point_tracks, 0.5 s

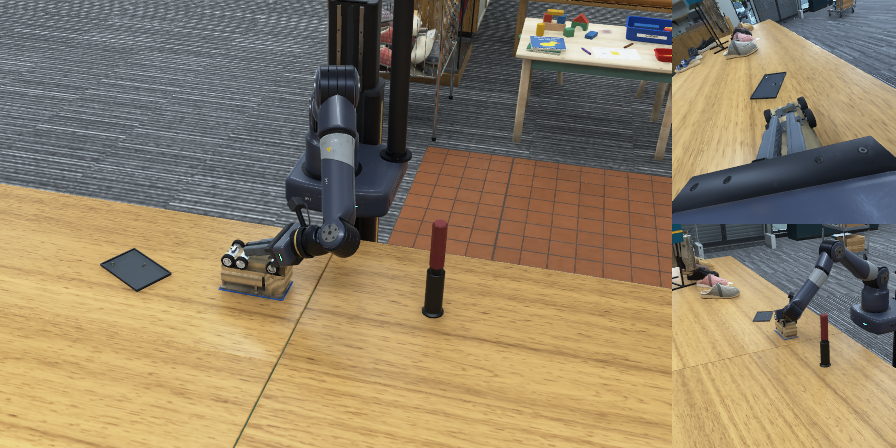R -184 54 1840, -86 11 50, 40 -48 78, 10. Base. Camera 1120, 1 -85 -53
0: (296.7, 242.2, 1.779)
1: (247.9, 251.1, 1.828)
2: (254.4, 244.2, 1.852)
base: (0.000, 0.000, 0.000)

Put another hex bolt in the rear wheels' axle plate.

0: (265.0, 226.6, 1.763)
1: (226.3, 238.7, 1.838)
2: (235.8, 232.9, 1.858)
